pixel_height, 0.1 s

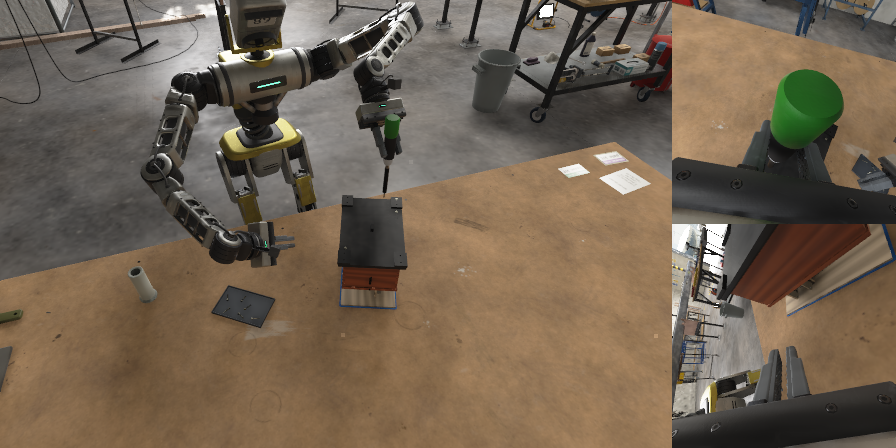R -125 813 745, 62 54 58, 9 68 -73, 8. L 135 575 832, 25 61 -75, -95 0 -31, 29. Base. Camera 960, 0 71 71, 100 0 0

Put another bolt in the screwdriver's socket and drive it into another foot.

R283246138507517528501 L402148386500500500471 B500500500
